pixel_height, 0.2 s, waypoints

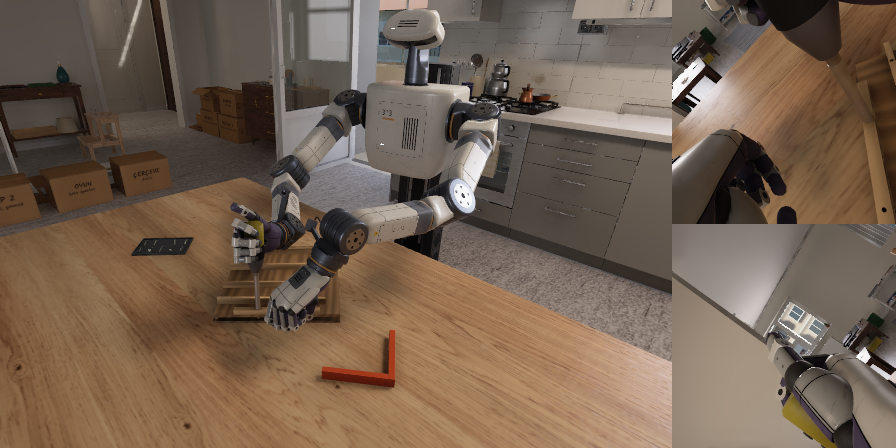R -134 341 641, 38 -24 -89, -92 -21 -34, 0, tips 69 94 79, 24 54 92, 5 47 87, -11 43 82, -29 47 77. L -79 518 611, 0 100 -1, 87 0 50, 3, tips 18 -33 107, 18 -60 108, 6 -43 74, -10 -40 66, -21 -39 60. Base. Camera 564, 1 43 90, 100 -1 0

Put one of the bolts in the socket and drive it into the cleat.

R259240221499501498500t497501502i499499495m500499493r500500494l500499498 L291327044500499500501t500500500i499499500m500500501r500499500l500500500 B500500500
